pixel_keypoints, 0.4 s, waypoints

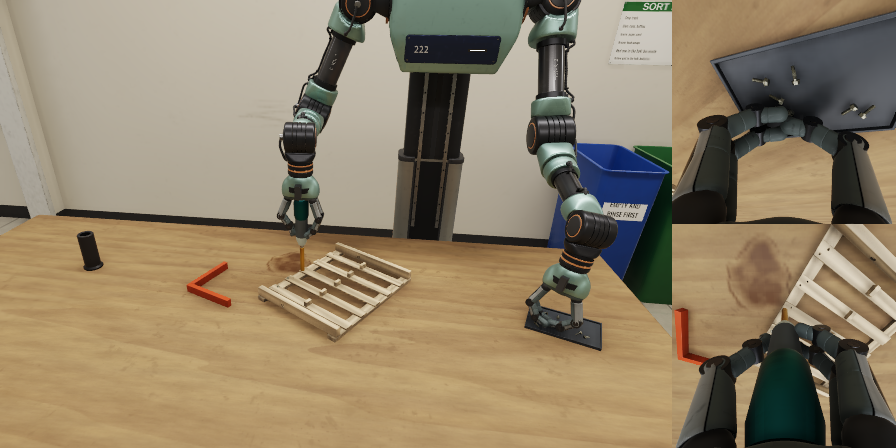R -87 17 1068, -2 91 42, 100 6 -7, 21, tips 0 -20 145, 12 19 146, -12 16 146. L 463 225 941, -21 91 35, 70 39 -60, 0, tips 0 5 128, 12 -5 129, -12 -3 130. Base. Camera 605, 1 -90 -43

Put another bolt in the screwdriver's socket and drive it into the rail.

R464444503459511502470511503t500523489i500483493m500484494 L730574496t500499500i500501500m500502499 B500500500
